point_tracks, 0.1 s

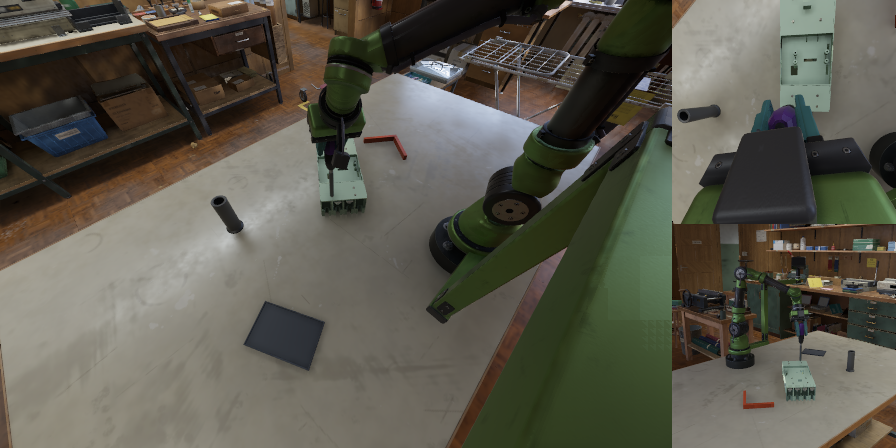R -16 -173 501, -16 12 98, 96 -20 18, 31. Camera 536, 0 -58 -81
0: (336.6, 113.1, 0.383)
1: (316.6, 147.0, 0.496)
2: (338.9, 143.9, 0.505)

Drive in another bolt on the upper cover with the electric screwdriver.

0: (336.4, 115.8, 0.387)
1: (323.6, 147.9, 0.503)
2: (332.2, 146.7, 0.506)
